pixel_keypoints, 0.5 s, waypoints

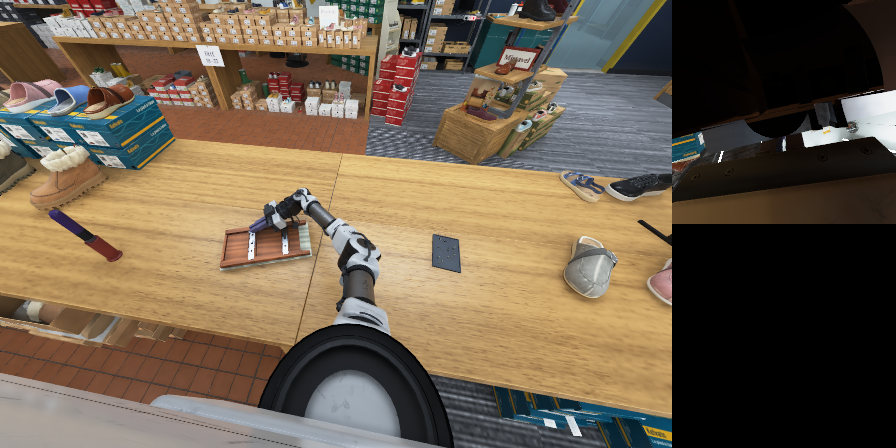R -312 17 847, -87 49 8, 35 72 -60, 6. Base. Head 9 50. Camera 705, 0 -64 -77

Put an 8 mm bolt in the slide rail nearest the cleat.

R444482502417502498417507506 B500500500
